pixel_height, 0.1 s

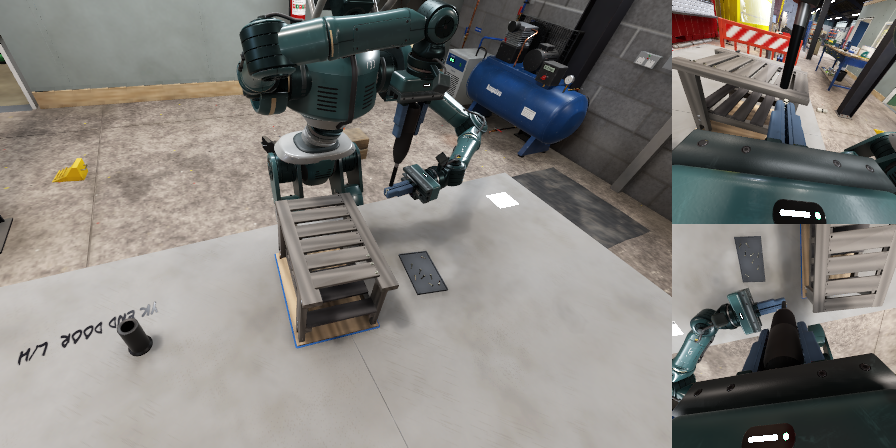R 190 322 661, 0 100 0, -91 0 -42, 37. L 195 507 669, -90 11 -41, -42 0 91, 2. Base. Camera 735, 7 69 72, 99 -10 0

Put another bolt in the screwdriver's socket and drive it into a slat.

R403130407500500500464 L389191229500500500498 B500500500
